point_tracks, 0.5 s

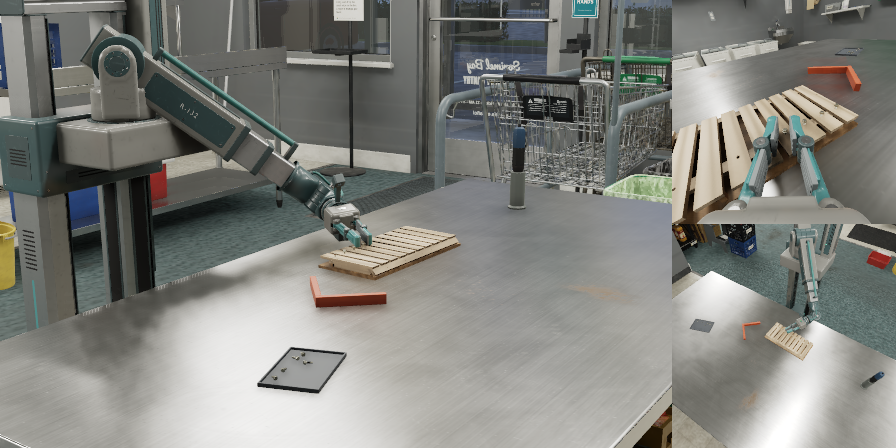R 55 31 2038, 38 39 -84, -92 17 -34, 14. Base. Camera 578, -1 -97 -25
0: (339.1, 216.3, 2.139)
1: (367.7, 236.1, 2.044)
2: (353.3, 238.9, 2.032)
base: (0.000, 0.000, 0.000)

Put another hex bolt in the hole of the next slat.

0: (338.6, 209.0, 2.124)
1: (367.2, 229.8, 2.030)
2: (352.7, 232.6, 2.019)
